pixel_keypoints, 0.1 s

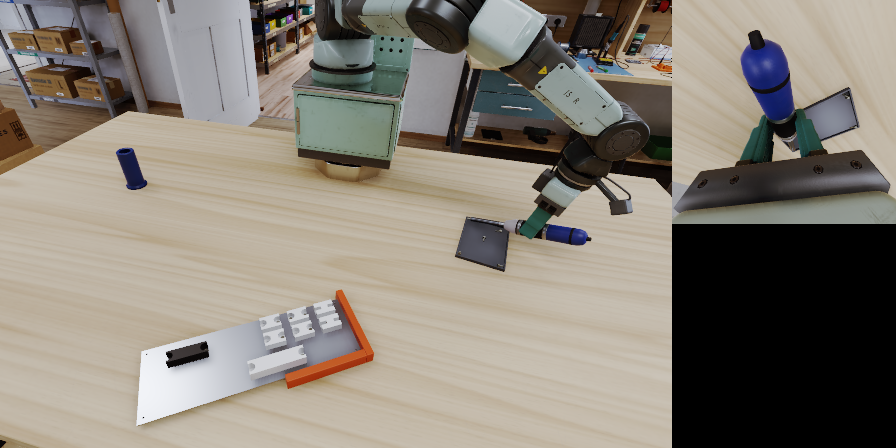R 400 5 718, -17 69 70, -71 41 -58, 32. Camera 1247, 3 -79 -61

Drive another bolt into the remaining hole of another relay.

R737431489700496478696503504
